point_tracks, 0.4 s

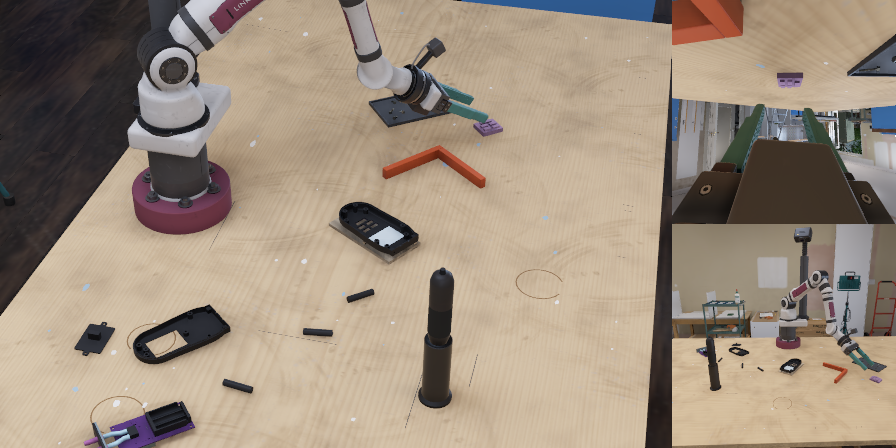R 258 -218 2099, 78 20 59, -36 -62 69, 50. Camera 1160, -1 -80 -60
0: (425.5, 89.6, 2.028)
1: (481.1, 117.3, 2.074)
2: (464.4, 96.8, 2.123)

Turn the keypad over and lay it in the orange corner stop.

0: (426.6, 94.9, 2.046)
1: (483.1, 118.9, 2.091)
2: (464.0, 101.4, 2.142)
